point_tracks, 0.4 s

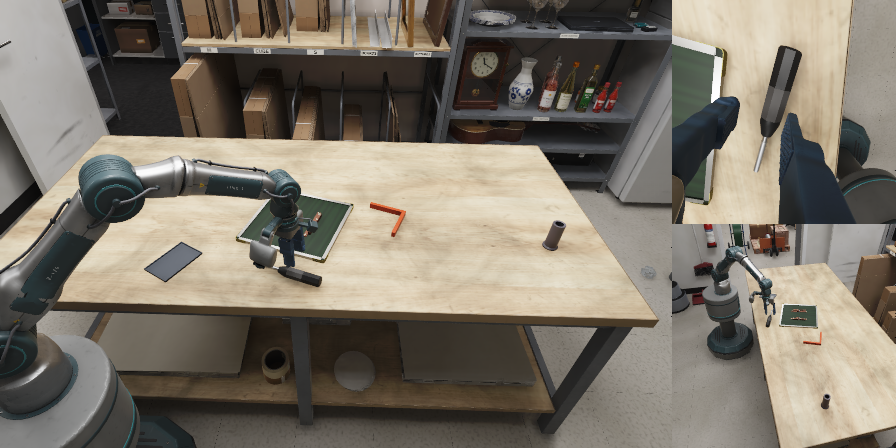R -130 105 1197, 2 78 62, -37 58 -73, 50. Base. Camera 926, 1 -77 -63
0: (285.6, 227.2, 1.122)
1: (294.6, 252.2, 1.222)
2: (283.7, 268.0, 1.172)
base: (0.000, 0.000, 0.000)

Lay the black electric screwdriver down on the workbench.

0: (284.7, 213.6, 1.093)
1: (293.9, 240.4, 1.193)
2: (282.8, 256.0, 1.142)
